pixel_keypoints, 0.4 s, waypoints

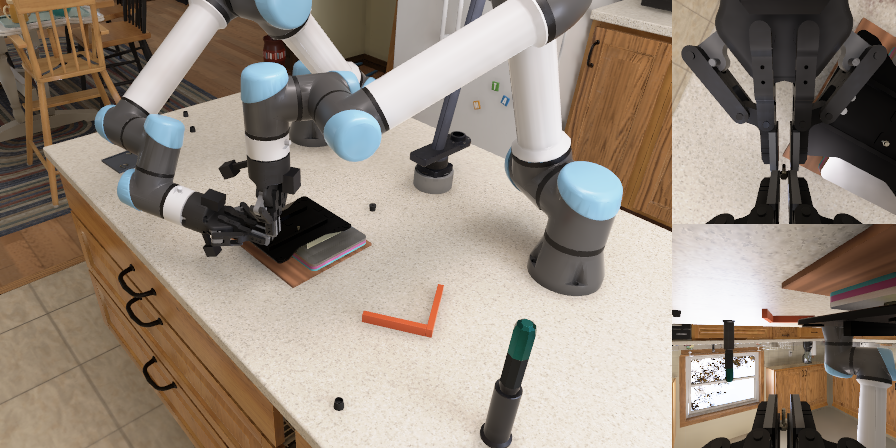R -149 20 1109, 93 33 -17, 33 -53 78, 10. L -119 -3 1080, -1 82 57, 33 -53 78, 6. Camera 761, 1 -82 -57

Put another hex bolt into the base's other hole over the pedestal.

R349471519398508519406495522 L443389521447468517443476522
